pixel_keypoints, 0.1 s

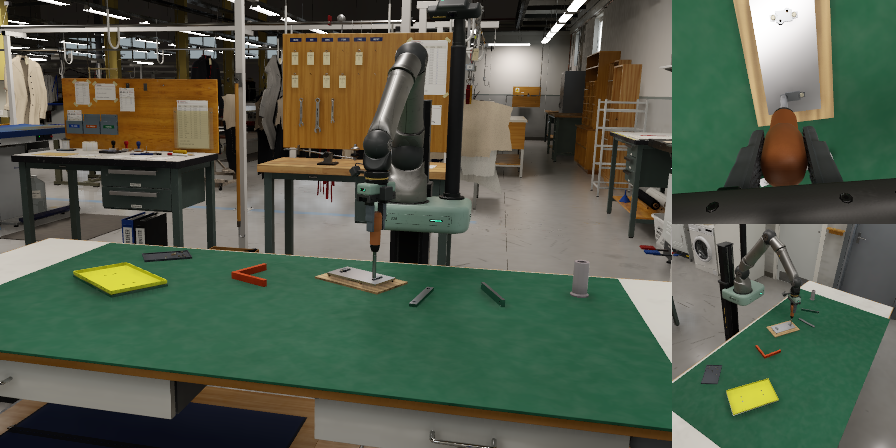R 109 6 1820, -1 98 19, 69 -13 71, 34. Base. Camera 532, 1 -98 -20

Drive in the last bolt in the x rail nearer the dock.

R539440500533506503544503499
